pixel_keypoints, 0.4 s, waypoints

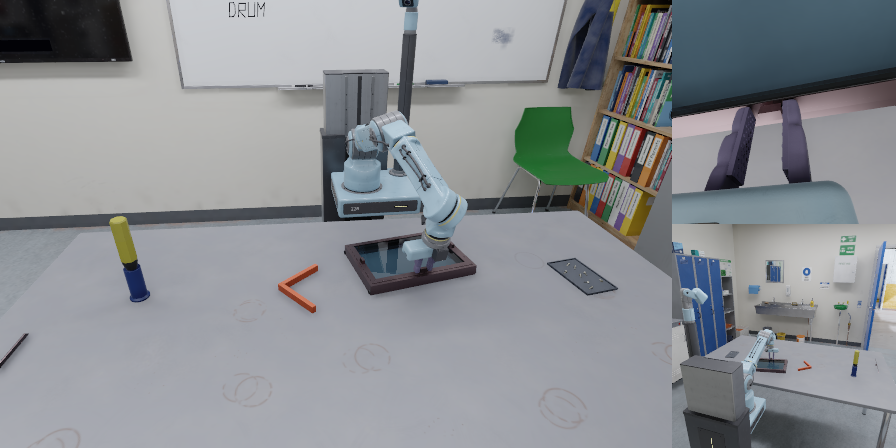R 242 111 1065, -6 77 64, 95 -14 26, 26. Base. Camera 1414, 0 -88 -48

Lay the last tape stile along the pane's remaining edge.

R600502493582556494598552494 B500500500
